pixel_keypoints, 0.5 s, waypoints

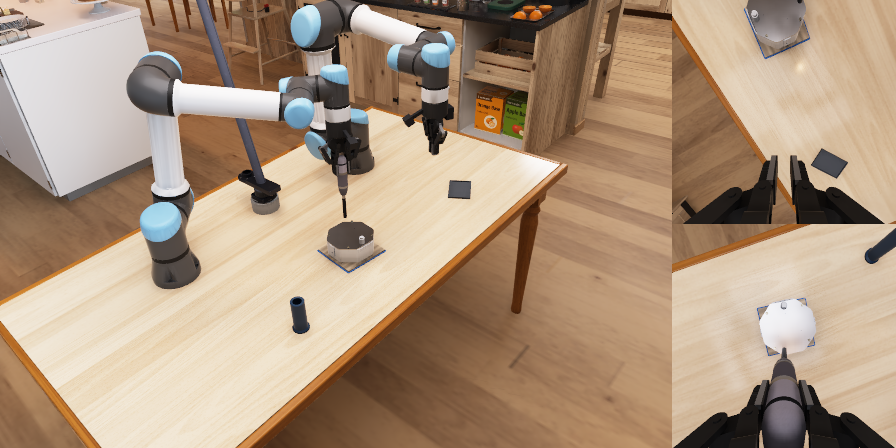R 17 -173 1676, 8 87 48, -90 27 -35, 31. L 294 -235 1668, 8 82 57, -28 -53 80, 13. Camera 1093, -8 -81 -58

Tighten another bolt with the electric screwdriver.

R509357519517412515505416517 L597326500594379500598385500
